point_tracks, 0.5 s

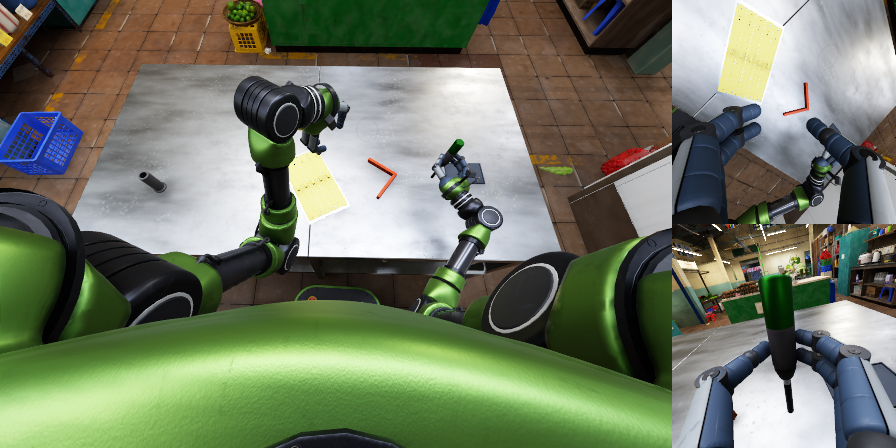R 374 -216 779, 6 -90 42, 99 10 7, 23, tips 0 -21 145, 12 19 146, -12 19 146. L -16 -215 563, 15 1 99, 71 -69 -10, 50, tips 0 34 145, 12 -33 146, -12 -33 146. Base. Camera 1577, 0 -36 -93
0: (453.6, 188.3, 0.728)
1: (441.6, 157.1, 0.777)
2: (454.0, 158.6, 0.780)
3: (0.000, -0.021, 0.145)
4: (0.012, 0.019, 0.146)
5: (-0.012, 0.019, 0.146)
10: (317.2, 108.6, 0.445)
11: (338.8, 122.6, 0.560)
12: (318.1, 143.9, 0.567)
13: (0.000, 0.034, 0.145)
14: (0.012, -0.033, 0.146)
15: (-0.012, -0.033, 0.146)
base: (0.000, 0.000, 0.000)

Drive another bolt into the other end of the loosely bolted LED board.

0: (468.8, 181.5, 0.762)
1: (469.5, 152.3, 0.808)
2: (477.7, 154.8, 0.805)
3: (0.000, 0.000, 0.136)
4: (0.012, 0.001, 0.139)
5: (-0.012, 0.002, 0.139)
15: (-0.012, -0.032, 0.147)
